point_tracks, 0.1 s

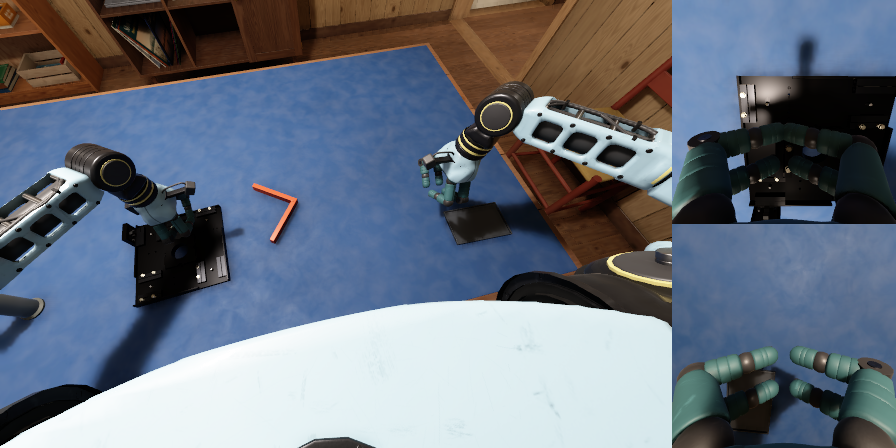R 221 -74 597, -20 49 85, -32 -85 42, 9, tips 19 -13 109, 19 13 109, -19 13 109, -19 -13 109. L -355 -1 621, 12 41 90, 29 86 -43, 0, tips 19 5 108, 19 -6 108, -19 -11 109, -19 12 109. Base. Camera 1368, 0 -44 -90
0: (463.3, 153.7, 0.495)
1: (434.1, 196.1, 0.591)
2: (428.1, 186.0, 0.603)
3: (0.019, -0.013, 0.109)
4: (0.019, 0.013, 0.109)
5: (-0.019, 0.013, 0.109)
6: (-0.019, -0.013, 0.109)
10: (148.5, 197.6, 0.512)
11: (187.1, 226.3, 0.617)
12: (186.7, 219.1, 0.625)
13: (0.019, 0.005, 0.108)
14: (0.019, -0.006, 0.108)
15: (-0.019, -0.011, 0.109)
16: (-0.019, 0.012, 0.109)
base: (0.000, 0.000, 0.000)

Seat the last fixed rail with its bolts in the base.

0: (463.4, 153.7, 0.495)
1: (434.1, 196.1, 0.591)
2: (428.1, 186.0, 0.603)
3: (0.019, -0.012, 0.109)
4: (0.019, 0.012, 0.109)
10: (148.4, 197.6, 0.512)
11: (187.0, 226.2, 0.616)
12: (186.6, 219.1, 0.625)
13: (0.019, -0.001, 0.103)
14: (0.019, 0.004, 0.100)
15: (-0.019, 0.001, 0.100)
16: (-0.019, 0.000, 0.100)
